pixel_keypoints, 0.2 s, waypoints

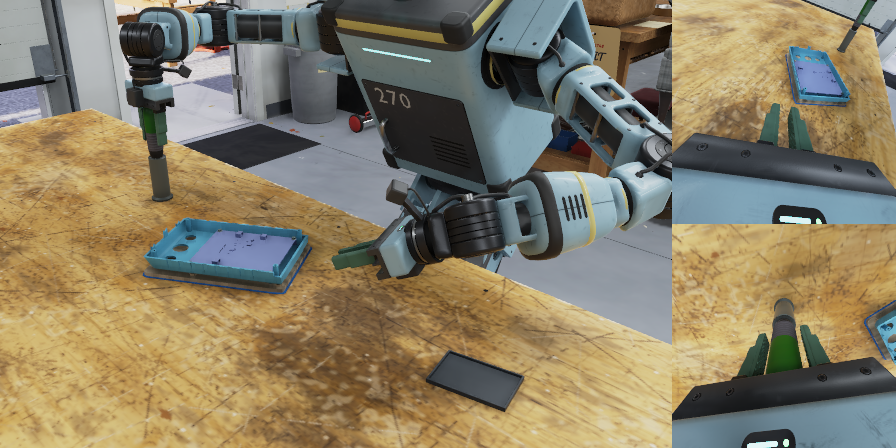R -397 -191 1440, 0 90 43, 74 29 -60, 45. L 13 51 979, -82 22 53, 43 -40 81, 13. Base. Camera 597, -1 -90 -44

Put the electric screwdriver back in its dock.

R312288500309363504330375496 L578525500 B500500500
